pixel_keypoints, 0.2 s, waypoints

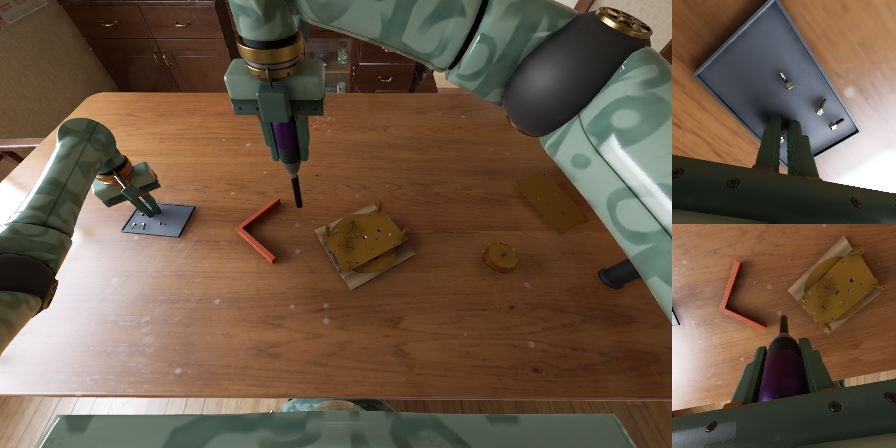R -71 -112 399, 0 58 81, 100 1 -1, 33. L -463 -34 656, 0 57 82, -84 45 -31, 9. Base. Head 0 55. Camera 533, 0 -57 -82

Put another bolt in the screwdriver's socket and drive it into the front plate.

R439264498447390498460389499 L286428503314481505322477500 B500500500
